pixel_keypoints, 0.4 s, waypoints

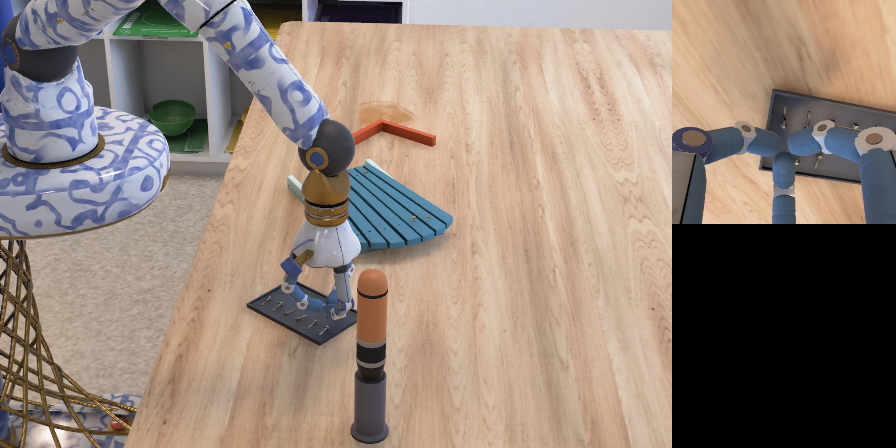R -13 122 1578, 0 88 48, -48 -42 77, 9, tips 0 -12 132, 11 6 133, -11 6 133. Base. Camera 903, 0 -88 -48

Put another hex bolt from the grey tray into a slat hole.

R485542519493662510486653509t500501500i500500500m501500500 B500500500
